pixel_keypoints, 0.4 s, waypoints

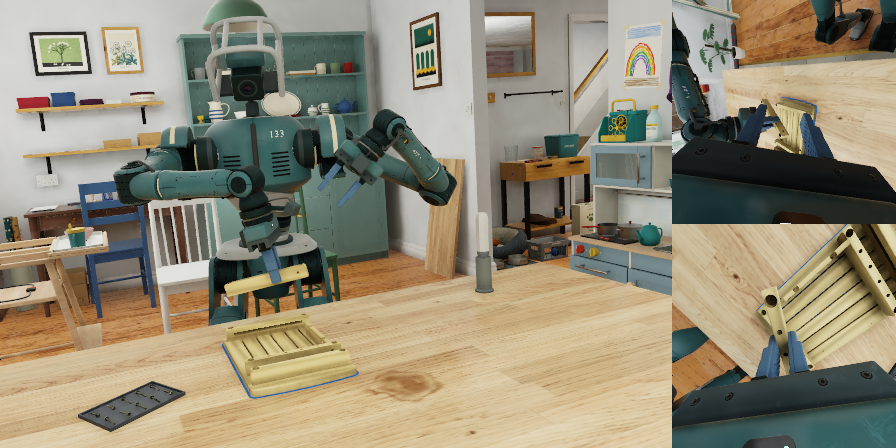R -126 109 1267, 28 94 18, -12 22 -97, 13. L -9 -69 1392, -64 77 4, 76 63 18, 48. Base. Camera 447, -8 -98 -16

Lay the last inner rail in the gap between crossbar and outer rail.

R439535496445616489446619499 B500500500
